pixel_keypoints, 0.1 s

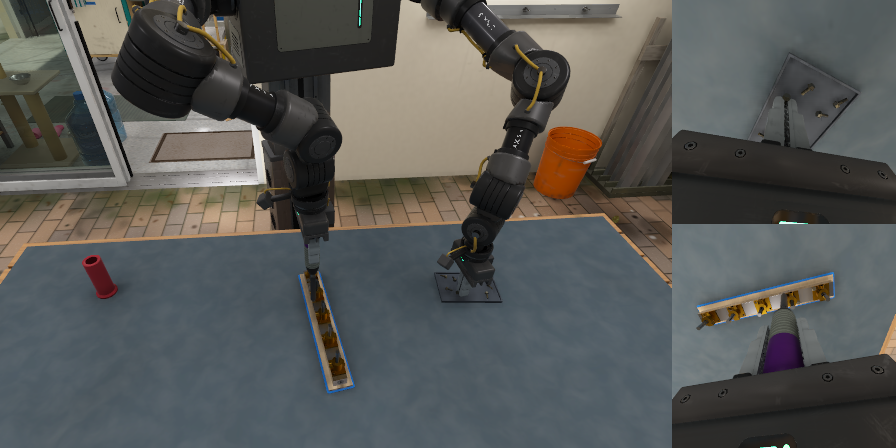R -51 57 854, -1 76 64, -25 -63 74, 31. L 307 159 993, -1 77 64, -24 -62 75, 3. Camera 777, 1 -77 -64

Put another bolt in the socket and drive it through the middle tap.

R472451467475528484473518458 L632535487615587482618594487
